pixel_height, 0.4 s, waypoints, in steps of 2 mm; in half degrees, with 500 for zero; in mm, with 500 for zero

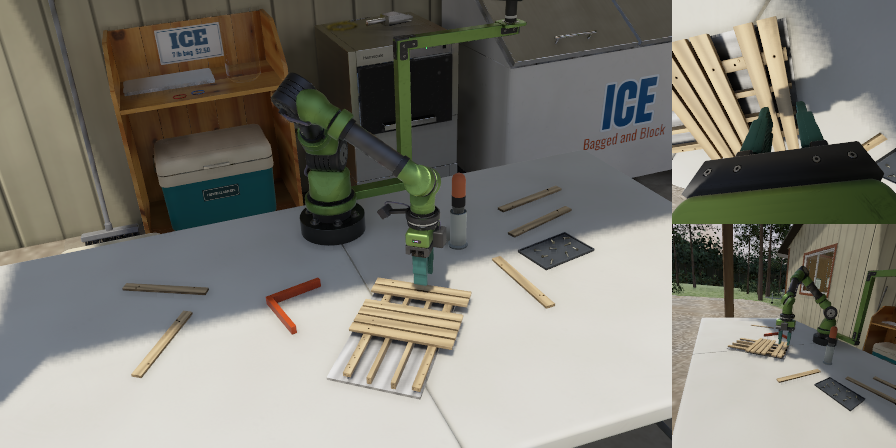R 125 797 1184, 0 100 0, 37 0 93, 35. Camera 1622, -4 49 87, 100 8 0

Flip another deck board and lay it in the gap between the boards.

R404272415504540505500
